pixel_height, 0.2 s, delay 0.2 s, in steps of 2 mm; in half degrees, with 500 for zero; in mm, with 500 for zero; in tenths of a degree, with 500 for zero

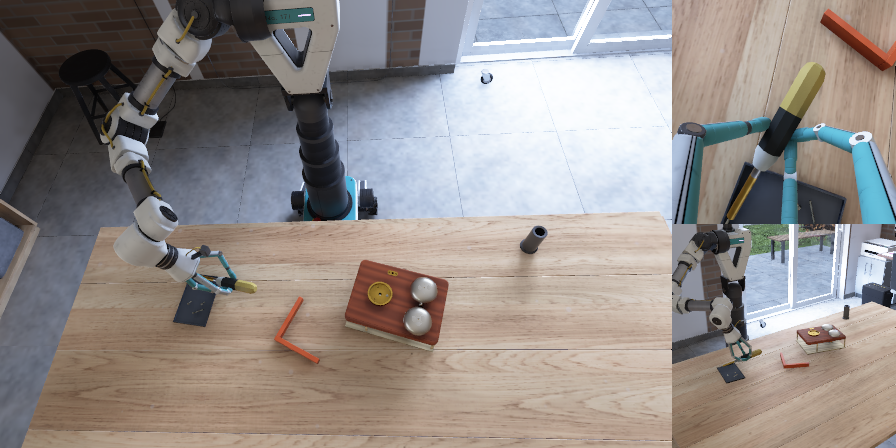R -386 1005 393, 43 90 -1, -29 13 -95, 19, tips 0 -23 198, 4 11 195, -3 11 195. Base. Camera 1808, -8 86 50, 100 9 0

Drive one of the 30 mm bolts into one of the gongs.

R228284406500500500501t501532488i479479487m520479487 B500500500
